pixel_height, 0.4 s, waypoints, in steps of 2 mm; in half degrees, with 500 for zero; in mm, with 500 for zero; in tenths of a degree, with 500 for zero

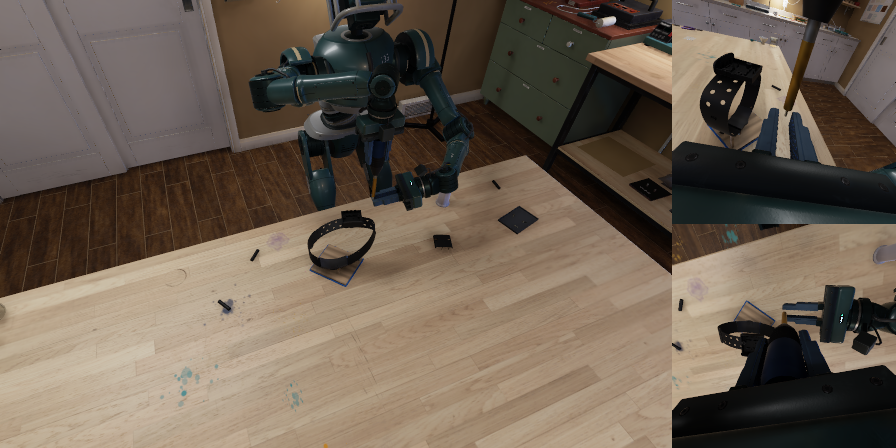R 108 611 829, -1 100 1, 93 0 37, 38. L 118 761 828, -96 22 -16, -16 0 99, 15. Base. Camera 1691, 0 72 69, 100 0 0

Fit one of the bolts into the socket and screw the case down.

R376153544500500500490 L384198467500500499495 B500499500
